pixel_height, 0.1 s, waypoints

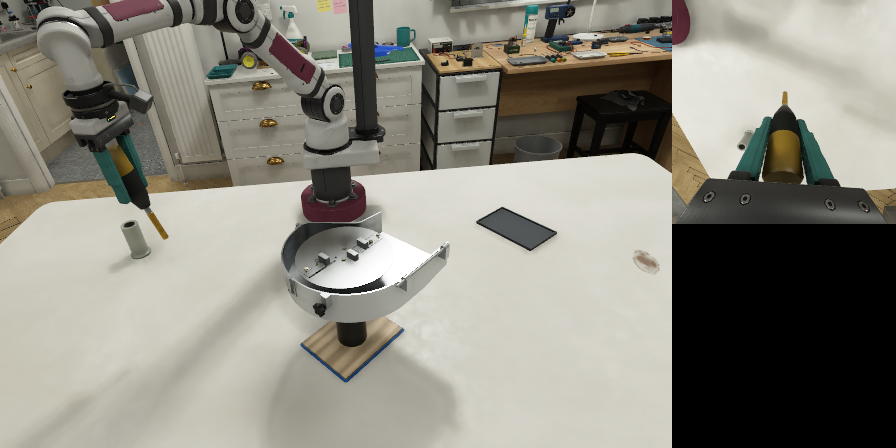R -374 329 643, 0 100 6, -28 6 -96, 36. Camera 613, -5 56 83, 100 9 0

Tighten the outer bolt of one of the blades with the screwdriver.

R138188289498482498464
